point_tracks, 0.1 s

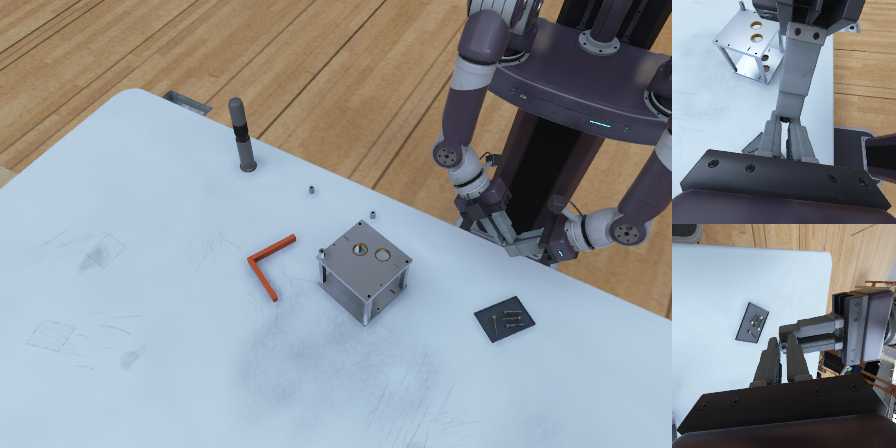R 346 25 1075, 57 77 30, 67 -21 -72, 13. L 366 46 1079, -67 21 71, 48 -60 63, 14. Base. Camera 1863, 0 -58 -81
0: (475.5, 189.1, 1.039)
1: (496.7, 236.7, 1.087)
2: (511.3, 233.6, 1.064)
10: (571.2, 234.1, 0.993)
11: (515.5, 240.2, 1.089)
12: (511.1, 250.5, 1.068)
base: (0.000, 0.000, 0.000)

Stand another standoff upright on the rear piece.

0: (475.4, 189.0, 1.039)
1: (499.4, 236.0, 1.083)
2: (508.3, 234.1, 1.068)
10: (571.0, 234.0, 0.993)
11: (516.1, 238.2, 1.093)
12: (510.0, 252.5, 1.064)
